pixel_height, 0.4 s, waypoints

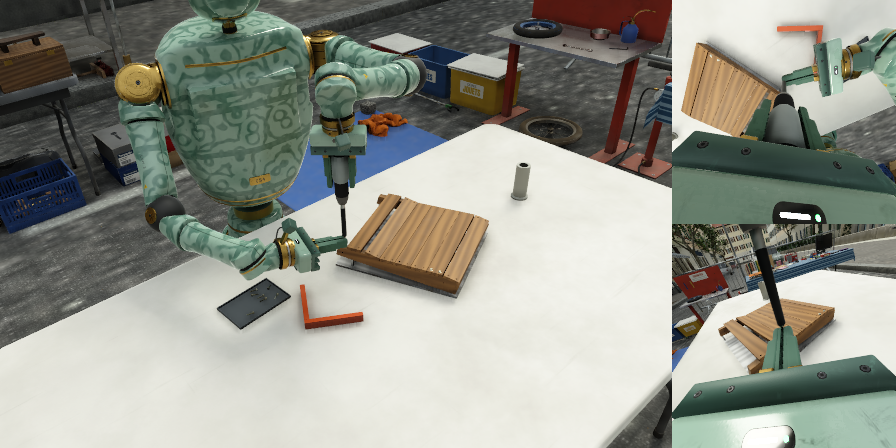R -34 754 1018, 91 12 39, 40 0 -92, 2. L -25 596 1020, 0 100 0, -99 0 11, 36. Base. Camera 893, -3 57 82, 100 6 0

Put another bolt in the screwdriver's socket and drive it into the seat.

R340240142500500499498 L341181295500500500490
